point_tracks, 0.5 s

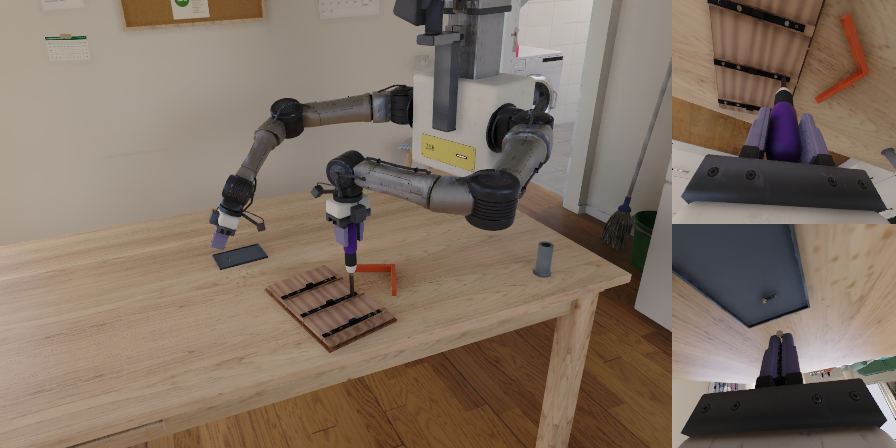R -347 58 1534, -38 90 22, 27 34 -90, 2. L 32 31 1263, 4 89 44, 79 -30 53, 34. Base. Camera 763, -4 -90 -43
0: (230.9, 205.9, 1.508)
1: (216.7, 241.5, 1.544)
2: (217.3, 244.3, 1.524)
10: (346.7, 189.9, 1.210)
11: (356.9, 232.2, 1.277)
12: (339.5, 239.3, 1.249)
base: (0.000, 0.000, 0.000)

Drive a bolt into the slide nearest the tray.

0: (237.6, 200.0, 1.508)
1: (232.0, 240.4, 1.527)
2: (231.7, 241.4, 1.503)
10: (333.3, 194.5, 1.194)
11: (344.3, 236.8, 1.258)
12: (337.4, 240.6, 1.248)
